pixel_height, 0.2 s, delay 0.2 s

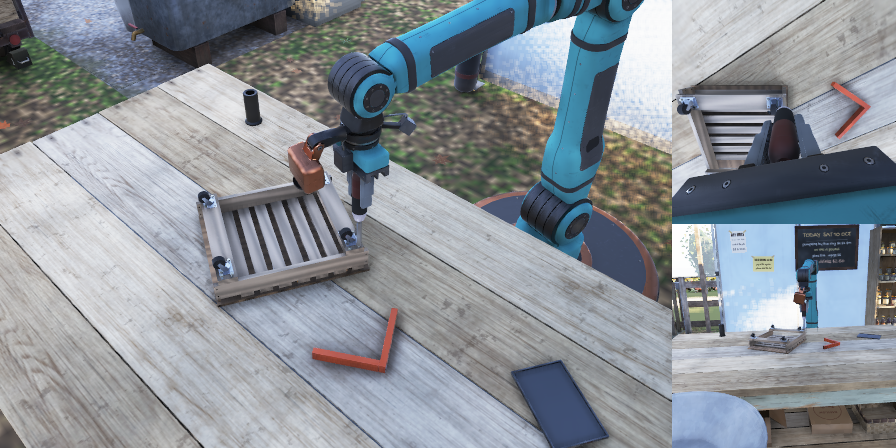R 34 690 824, 0 100 0, 51 0 -86, 30. Base. Camera 889, -1 68 73, 100 1 0

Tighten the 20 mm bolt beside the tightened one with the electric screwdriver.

R359195196499500500470 B500500500
